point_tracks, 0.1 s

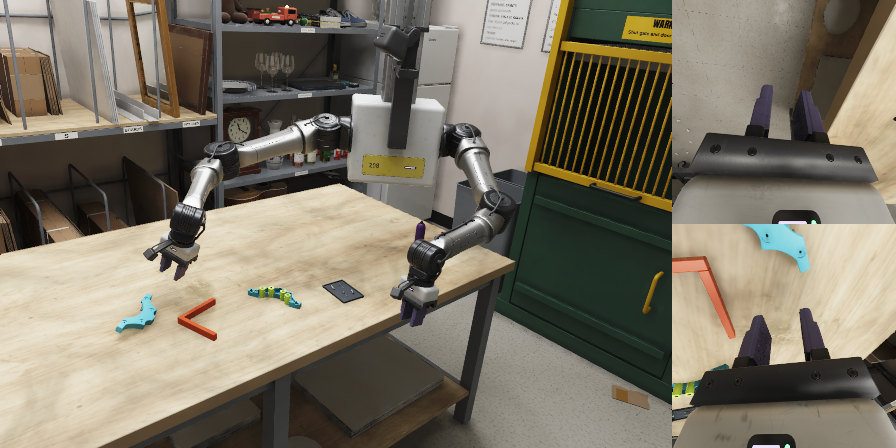R -445 125 1458, -36 80 48, -86 -48 16, 36. L 196 244 1390, -17 94 30, -59 -35 73, 27. Base. Camera 834, 7 -92 -39
0: (181.6, 234.2, 1.401)
1: (180.2, 274.1, 1.454)
2: (163.5, 263.9, 1.463)
10: (420.8, 274.9, 1.353)
11: (404.3, 312.6, 1.407)
12: (416.9, 321.1, 1.372)
base: (0.000, 0.000, 0.000)

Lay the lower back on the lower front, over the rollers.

0: (172.4, 241.8, 1.424)
1: (168.8, 280.8, 1.474)
2: (150.7, 271.4, 1.474)
10: (420.8, 274.9, 1.353)
11: (404.3, 312.5, 1.407)
12: (416.9, 321.1, 1.372)
